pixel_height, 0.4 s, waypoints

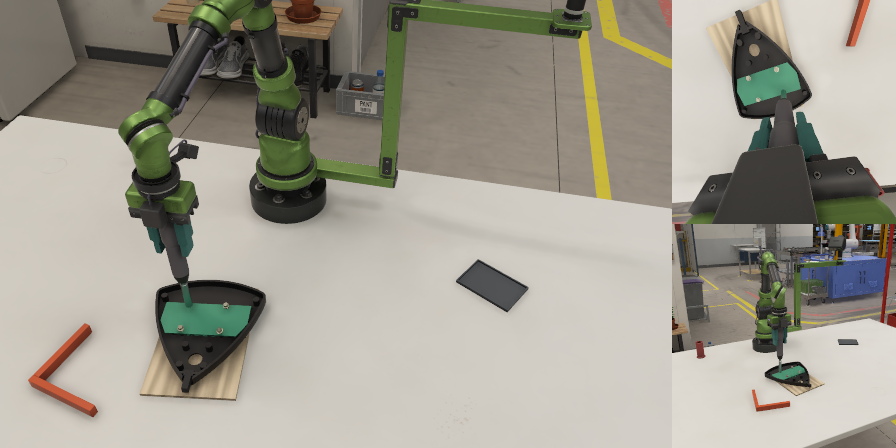R -269 699 728, 0 100 1, -98 0 18, 35. Camera 878, 0 67 74, 100 0 0

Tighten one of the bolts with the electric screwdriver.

R174247169500500500465
